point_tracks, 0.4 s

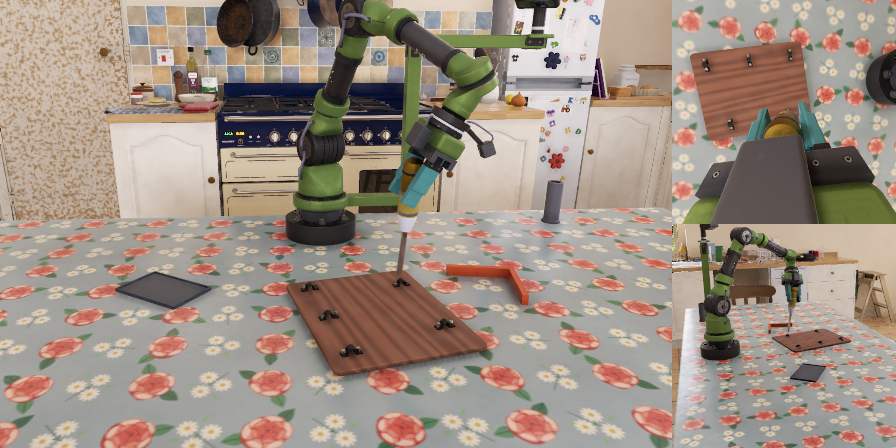R 117 -53 936, -49 83 28, -31 -46 83, 41. Camera 433, 1 -95 -31
0: (441.4, 130.8, 0.903)
1: (410.8, 199.6, 0.911)
2: (396.2, 184.9, 0.962)

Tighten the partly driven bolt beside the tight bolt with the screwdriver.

0: (431.2, 127.5, 0.951)
1: (405.8, 192.8, 0.944)
2: (393.8, 186.0, 0.990)
